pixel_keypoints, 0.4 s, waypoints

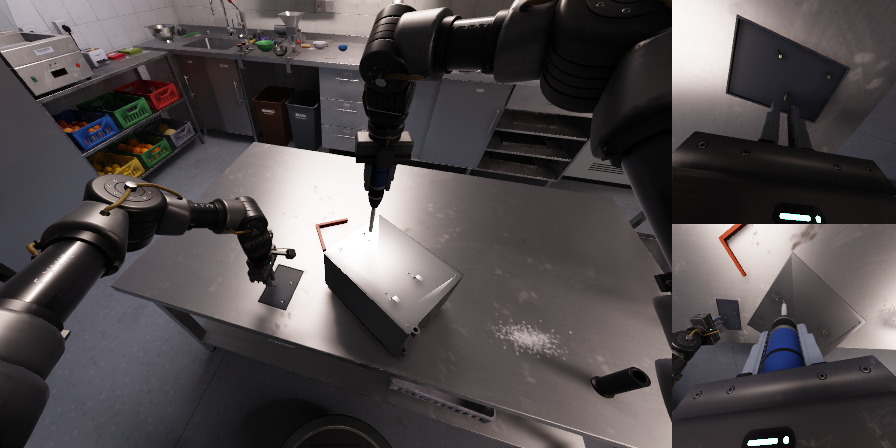R 96 -92 595, 0 68 74, 100 0 0, 37. L -211 180 818, 0 69 73, -16 72 -68, 12. Base. Camera 1520, 0 -68 -73

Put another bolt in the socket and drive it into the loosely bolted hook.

R547367497536439498544439498 L425547496432586500434576492 B500500500
